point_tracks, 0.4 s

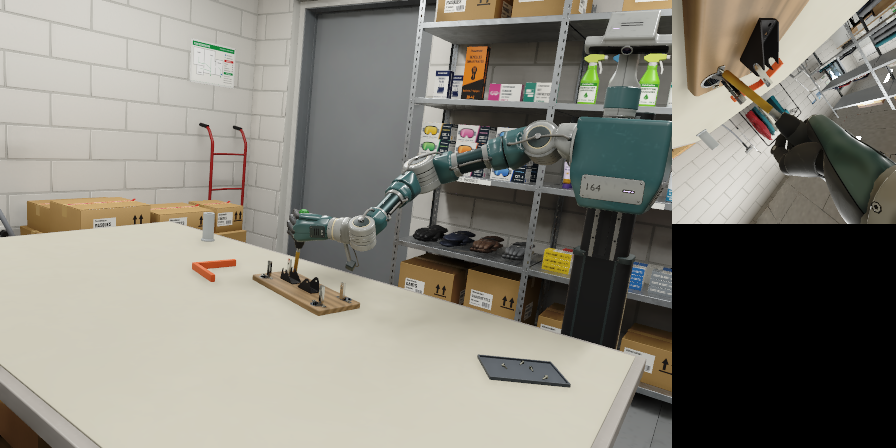R -122 -6 1437, -51 -34 79, -86 22 -47, 0, tips 35 64 102, 20 38 67, 6 37 67, -9 33 63, -22 31 60. Base. Camera 420, 9 -98 -18
0: (312.0, 236.4, 1.342)
1: (294.7, 220.3, 1.442)
2: (288.2, 221.8, 1.432)
3: (0.035, 0.064, 0.102)
4: (0.020, 0.038, 0.067)
5: (0.006, 0.037, 0.067)
6: (-0.009, 0.033, 0.063)
7: (-0.022, 0.031, 0.060)
base: (0.000, 0.000, 0.000)

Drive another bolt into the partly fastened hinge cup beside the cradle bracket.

0: (311.8, 234.4, 1.346)
1: (294.3, 220.0, 1.447)
2: (287.8, 221.5, 1.437)
3: (0.034, 0.065, 0.102)
4: (0.020, 0.046, 0.057)
5: (0.005, 0.044, 0.060)
6: (-0.009, 0.042, 0.054)
7: (-0.022, 0.041, 0.049)
